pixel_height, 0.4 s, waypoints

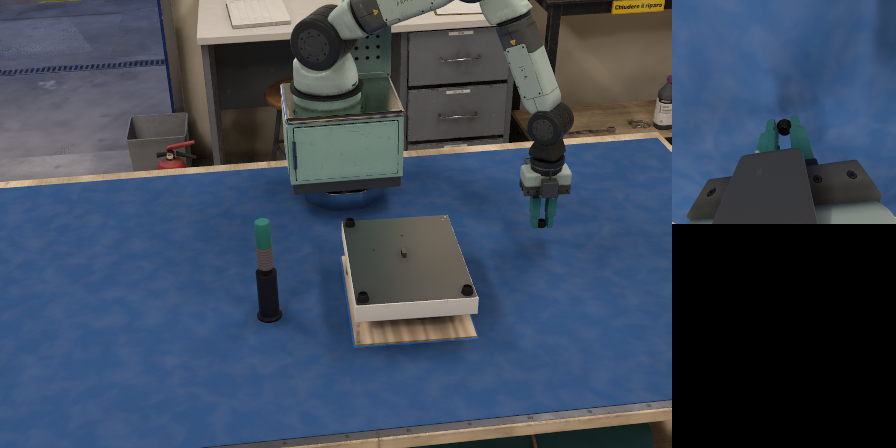R 407 975 1598, 1 100 -1, -100 1 -3, 20. Camera 1024, -1 52 85, 100 3 0

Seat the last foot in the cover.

R477203114500531500496
